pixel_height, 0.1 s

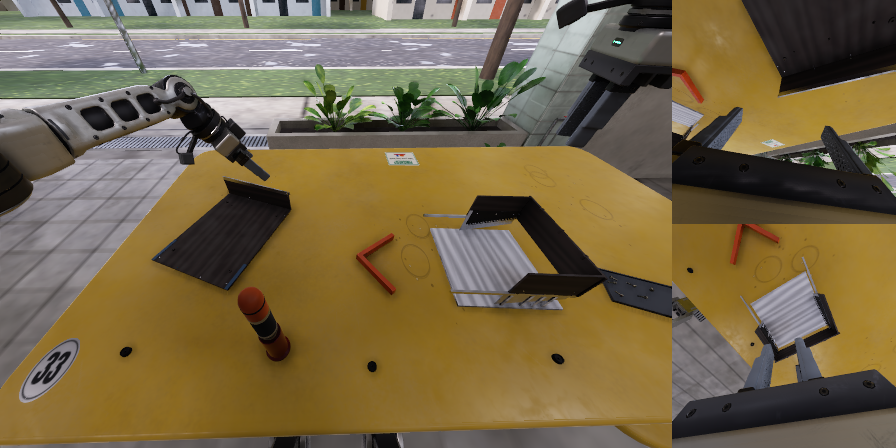R 362 143 339, -1 100 0, 30 0 95, 31. L -213 307 526, 43 85 31, -57 -2 82, 110. Base. Head 0 45. Camera 496, 0 71 71, 100 0 0

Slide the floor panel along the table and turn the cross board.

R571144331500518499500 L259165172503482496500 B500500500 E501500
